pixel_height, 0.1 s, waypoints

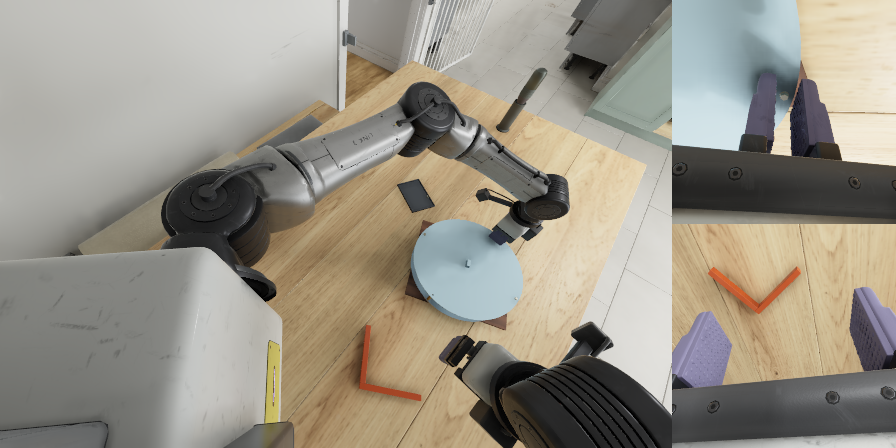R 199 403 -12, 13 98 12, 70 0 -71, 94. L 440 613 315, 0 100 0, 78 0 62, 16. Base. Camera 677, 0 87 50, 100 0 0

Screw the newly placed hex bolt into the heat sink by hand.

R484381274 L500235064500500500484 B500500499
